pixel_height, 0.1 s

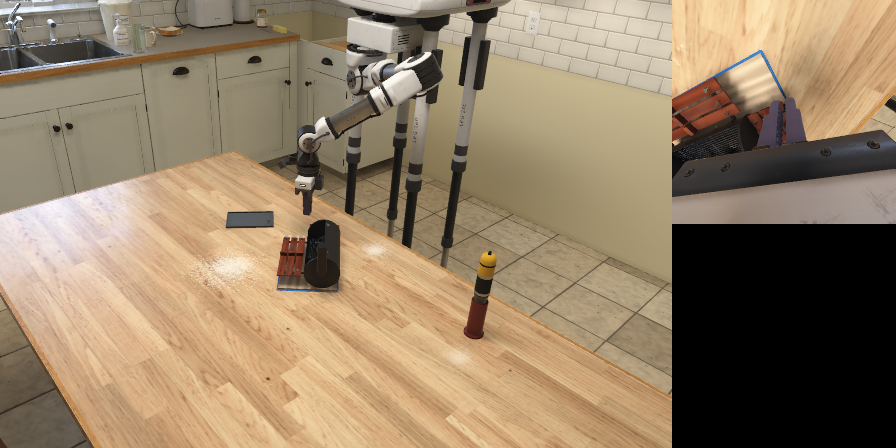R -56 801 1475, 0 100 0, 22 0 97, 6. Base. Camera 891, 2 50 87, 100 -4 0

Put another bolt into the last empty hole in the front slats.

R309210089498517492498
